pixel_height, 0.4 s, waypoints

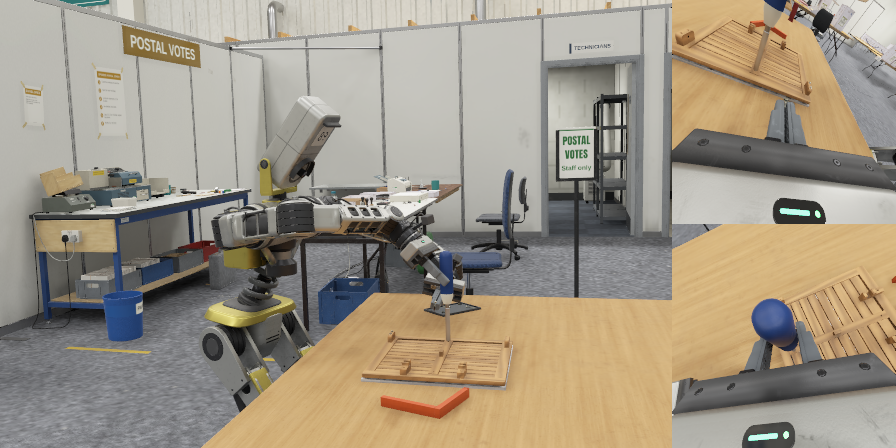R 262 349 1729, 64 70 -33, -46 0 -89, 33. L 255 453 1893, -37 28 -89, -93 -21 32, 2. Base. Camera 529, 0 12 99, 100 4 0

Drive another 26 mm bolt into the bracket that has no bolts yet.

R446279176500499501491 L431307078473520494503 B500500500
